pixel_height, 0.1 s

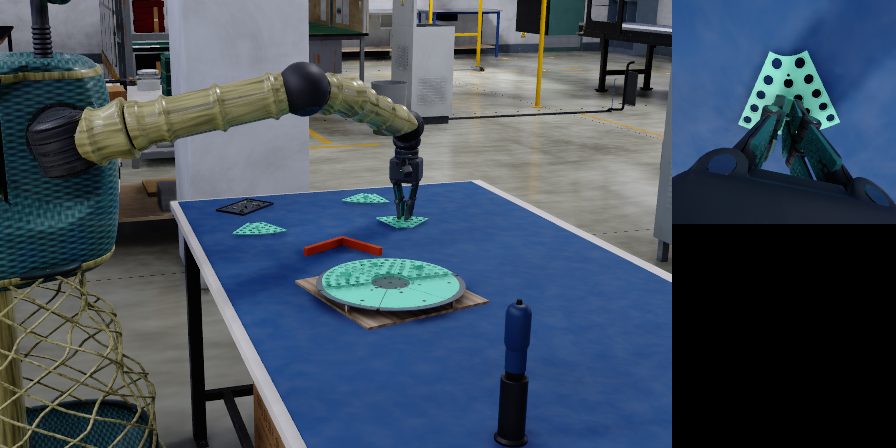R 187 618 2285, 0 100 0, -94 0 34, 7. Base. Camera 646, 0 27 96, 100 0 0

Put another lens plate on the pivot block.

R404209032500500500493 B500500500
